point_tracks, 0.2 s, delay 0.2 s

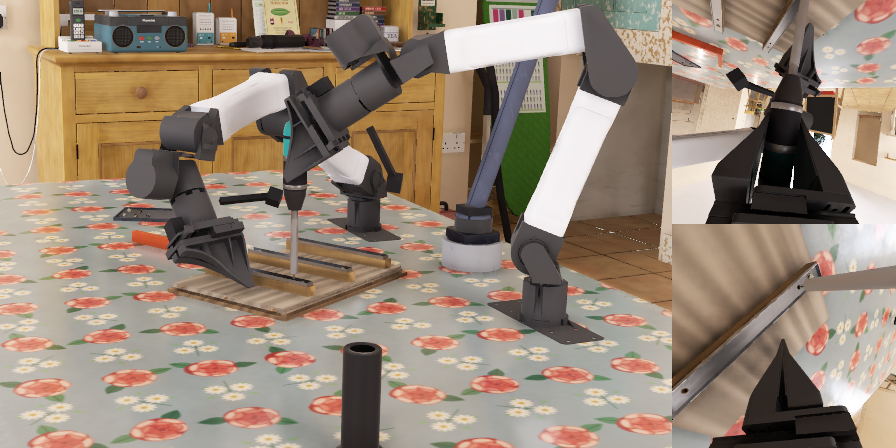R -129 82 1614, 37 89 -26, 46 -42 -78, 0. L -58 -73 1582, -81 48 34, -27 21 -94, 35. Camera 473, 2 -97 -22
0: (219.2, 206.4, 1.645)
1: (244.6, 281.7, 1.622)
2: (250.0, 276.5, 1.606)
10: (362.9, 129.5, 1.541)
11: (288.7, 175.1, 1.556)
12: (300.4, 168.9, 1.607)

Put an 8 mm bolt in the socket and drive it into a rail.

0: (219.2, 206.4, 1.645)
1: (244.6, 281.6, 1.622)
2: (250.0, 276.4, 1.606)
10: (362.8, 132.2, 1.540)
11: (289.6, 177.2, 1.560)
12: (299.1, 172.0, 1.601)
